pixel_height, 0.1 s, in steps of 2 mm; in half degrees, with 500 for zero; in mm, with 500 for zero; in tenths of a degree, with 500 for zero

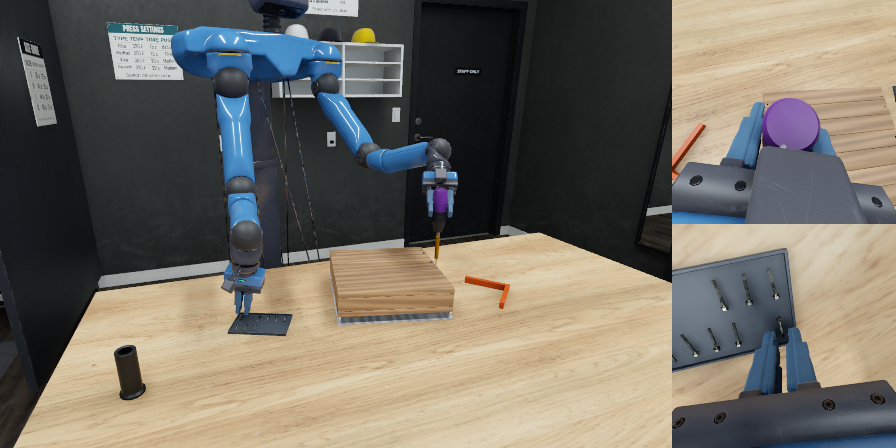R -251 526 942, -15 97 18, -99 -16 4, 12. L 284 291 1050, -12 64 -76, -99 1 17, 41. Base. Camera 1317, 0 30 95, 100 1 0

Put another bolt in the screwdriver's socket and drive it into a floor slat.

R242307395 L439210513500500500490 B500500500
